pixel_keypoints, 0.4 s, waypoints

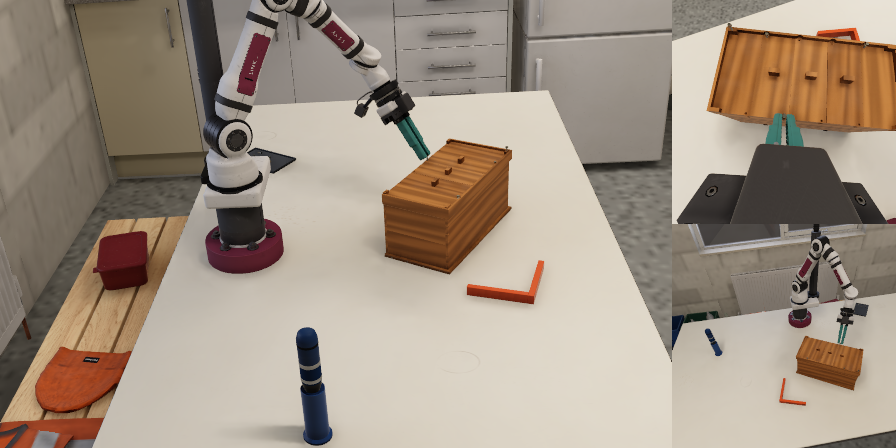R 195 -159 1901, 54 83 14, -54 46 -70, 6. Camera 975, -8 -87 -49

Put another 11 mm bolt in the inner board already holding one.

R557328501587393500584398503
